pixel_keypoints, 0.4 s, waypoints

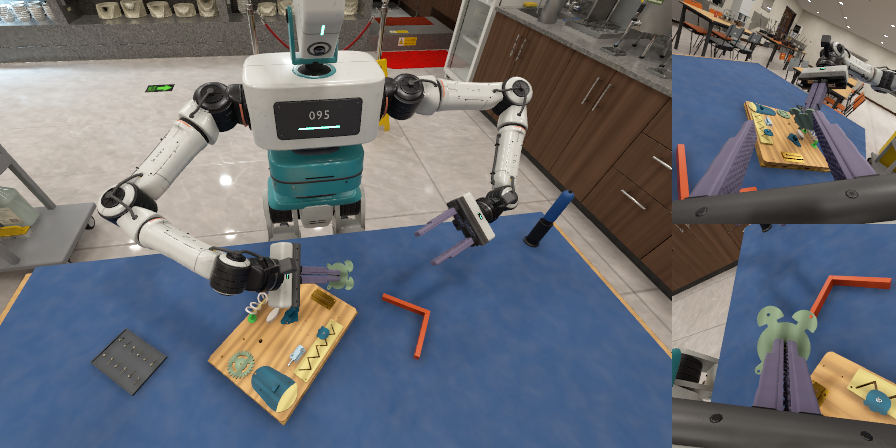R -6 124 720, 71 13 69, 1 98 -20, 3. L 222 54 719, -84 46 -30, -49 -87 2, 67. Base. Camera 768, 2 -68 -73

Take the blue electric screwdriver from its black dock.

R451556535482571547480580547 L669458482623488521641523540 B500500500
